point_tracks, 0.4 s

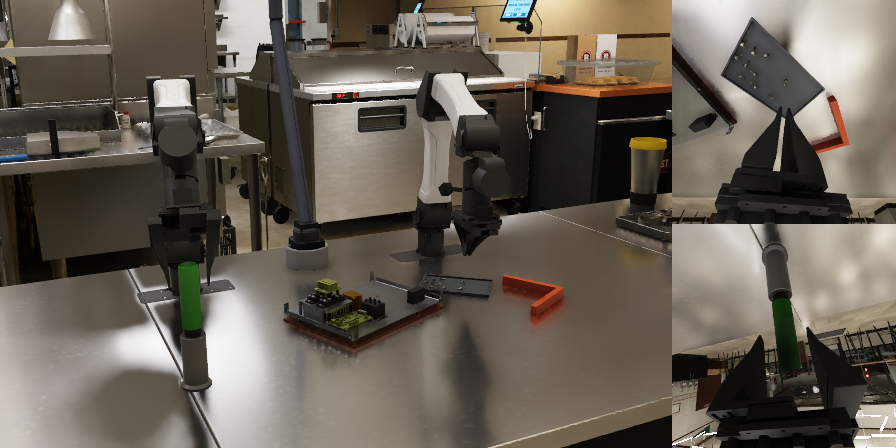R -229 86 1139, 16 91 -38, 97 -8 22, 56. L 273 55 1535, 2 97 25, 98 -7 19, 7. Camera 1307, -2 -96 -26
0: (181.4, 208.9, 1.185)
1: (162.4, 281.0, 1.131)
2: (212.4, 276.3, 1.148)
10: (467.5, 193.1, 1.504)
11: (471.8, 248.7, 1.537)
12: (459.6, 249.6, 1.532)

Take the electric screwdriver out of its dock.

0: (182.9, 224.6, 1.175)
1: (163.8, 298.2, 1.120)
2: (214.2, 293.2, 1.137)
10: (467.5, 193.1, 1.504)
11: (471.9, 248.7, 1.537)
12: (459.7, 249.6, 1.532)
